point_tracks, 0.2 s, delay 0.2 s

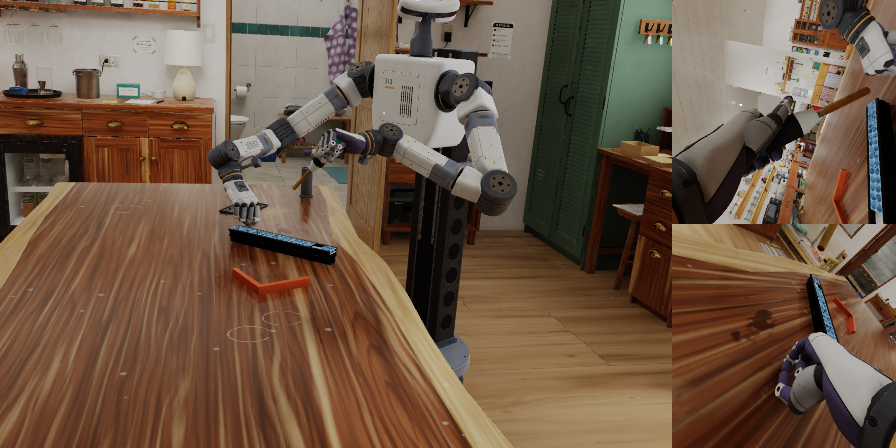R -255 11 1982, -4 96 27, 64 23 -73, 0, tips 18 41 105, 19 53 107, 6 45 63, -10 43 56, -22 42 51. L -46 -154 1780, -51 68 -52, 79 62 3, 0, tips 67 -95 78, 21 -32 80, 6 -26 65, -11 -25 57, -27 -27 52. Base. Camera 574, 5 -96 -28
0: (246.9, 186.1, 1.950)
1: (244.6, 225.9, 1.990)
2: (248.4, 227.6, 1.975)
3: (0.018, 0.041, 0.105)
4: (0.019, 0.053, 0.107)
5: (0.006, 0.045, 0.063)
6: (-0.010, 0.043, 0.056)
7: (-0.022, 0.042, 0.051)
10: (340.7, 134.9, 1.843)
11: (320.1, 165.7, 1.781)
12: (314.1, 161.0, 1.780)
13: (0.067, -0.095, 0.078)
14: (0.021, -0.032, 0.080)
15: (0.006, -0.026, 0.065)
16: (-0.011, -0.025, 0.057)
17: (-0.027, -0.027, 0.052)
base: (0.000, 0.000, 0.000)

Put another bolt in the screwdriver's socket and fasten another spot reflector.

0: (246.6, 188.3, 1.952)
1: (244.3, 228.0, 1.992)
2: (248.1, 229.7, 1.977)
3: (0.018, 0.045, 0.103)
4: (0.020, 0.048, 0.104)
6: (-0.010, 0.042, 0.057)
7: (-0.021, 0.042, 0.051)
10: (340.8, 134.5, 1.843)
11: (320.3, 165.5, 1.781)
12: (314.2, 160.7, 1.780)
13: (0.065, -0.095, 0.080)
14: (0.022, -0.031, 0.076)
15: (0.005, -0.030, 0.061)
16: (-0.012, -0.028, 0.053)
17: (-0.026, -0.027, 0.051)
